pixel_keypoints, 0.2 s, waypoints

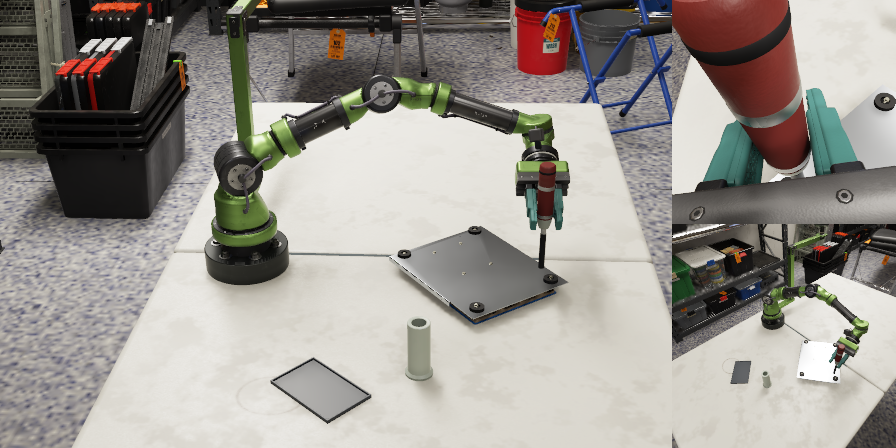R 381 -6 1801, -4 81 -58, -100 0 8, 34. Camera 1019, -4 -88 -47

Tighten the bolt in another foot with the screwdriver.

R703422501713498501702499500
